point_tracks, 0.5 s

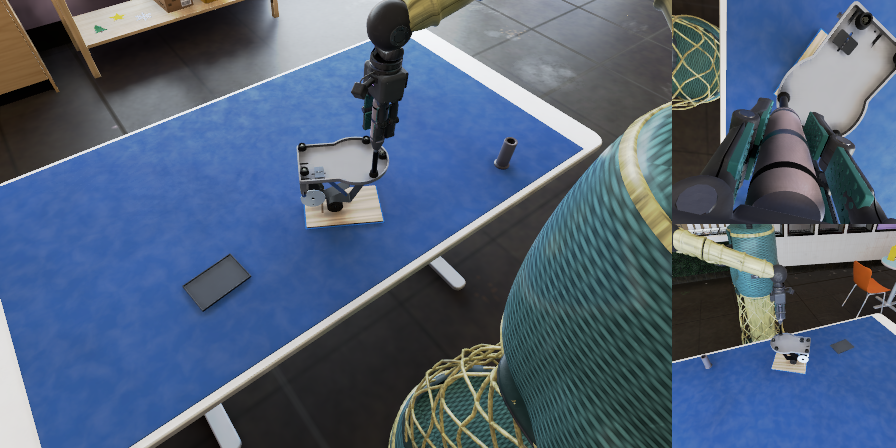R 96 -220 972, -1 62 79, -44 -71 55, 34. Base. Camera 981, 0 -61 -79
0: (383.1, 77.8, 0.877)
1: (383.7, 132.1, 0.957)
2: (371.9, 118.1, 0.986)
base: (0.000, 0.000, 0.000)

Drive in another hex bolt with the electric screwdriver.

0: (382.5, 79.6, 0.881)
1: (379.7, 129.0, 0.970)
2: (375.3, 123.8, 0.981)
